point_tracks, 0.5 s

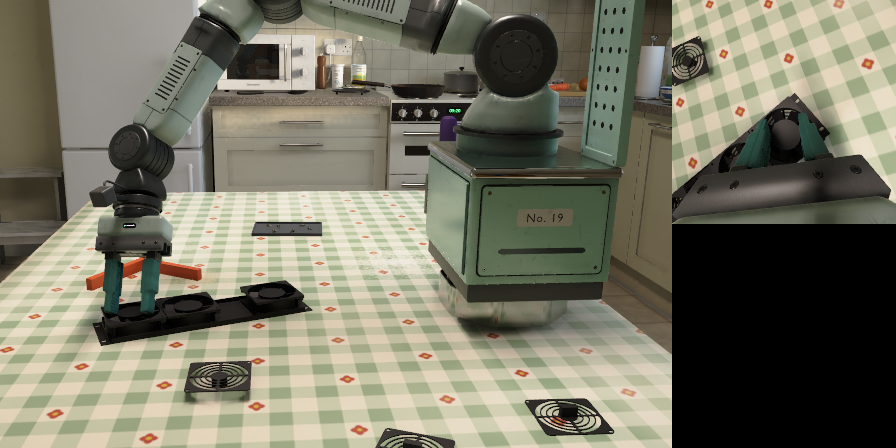R -288 112 981, 0 96 -27, -100 2 8, 40. Camera 400, 1 -97 -25
0: (135.5, 220.8, 1.013)
1: (149.8, 303.5, 0.979)
2: (107.6, 303.9, 0.984)

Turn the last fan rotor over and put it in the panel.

0: (143.0, 221.9, 1.012)
1: (150.6, 306.0, 0.979)
2: (111.5, 303.6, 0.983)
